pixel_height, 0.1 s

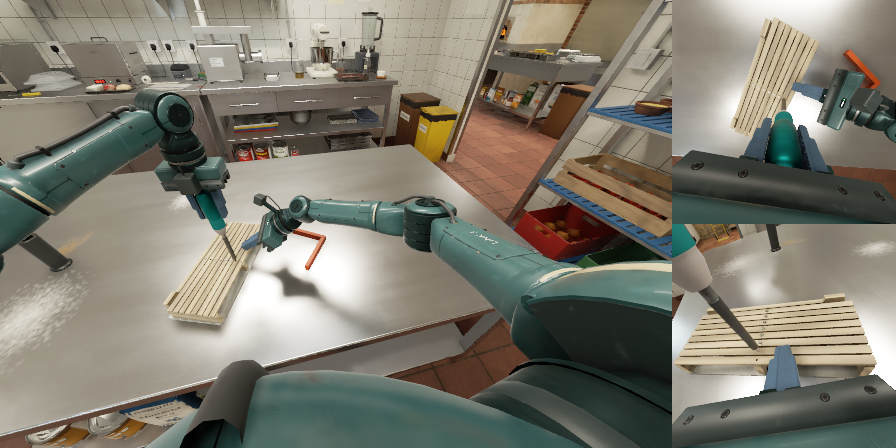R -253 472 434, -83 56 -7, -8 0 100, 0. L -276 317 391, 0 100 1, 100 0 9, 35. Base. Head -21 42. Camera 533, 0 67 74, 100 0 0

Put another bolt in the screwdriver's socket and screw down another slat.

R246244062 L212212215500500500465 B500500500
